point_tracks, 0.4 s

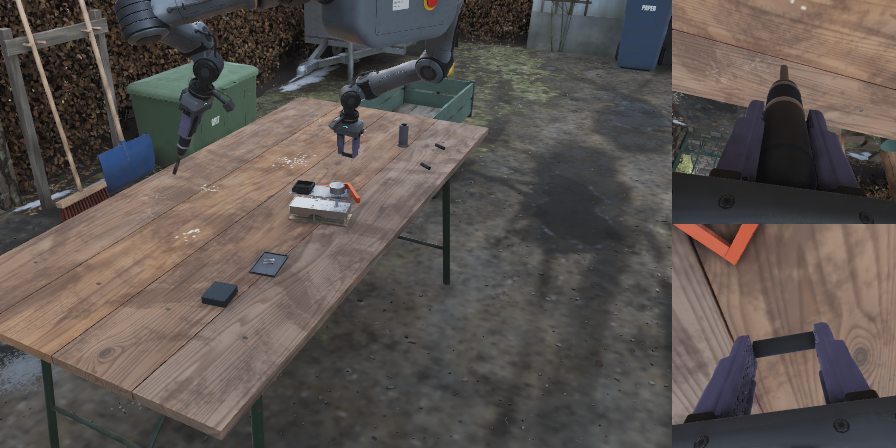R 44 -262 2264, -2 84 55, -87 -28 40, 48. L -420 -267 1771, -40 72 57, -37 44 -81, 33. Base. Camera 975, 0 -88 -48
0: (348.1, 120.0, 2.198)
1: (355.4, 152.9, 2.250)
2: (338.8, 148.4, 2.278)
10: (198.5, 93.7, 1.702)
11: (181.6, 132.0, 1.749)
12: (192.2, 126.0, 1.793)
base: (0.000, 0.000, 0.000)

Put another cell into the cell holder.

0: (335.7, 119.3, 2.154)
1: (343.0, 148.8, 2.231)
2: (326.7, 148.6, 2.230)
10: (198.5, 93.2, 1.702)
11: (184.8, 129.6, 1.762)
12: (188.9, 127.3, 1.779)
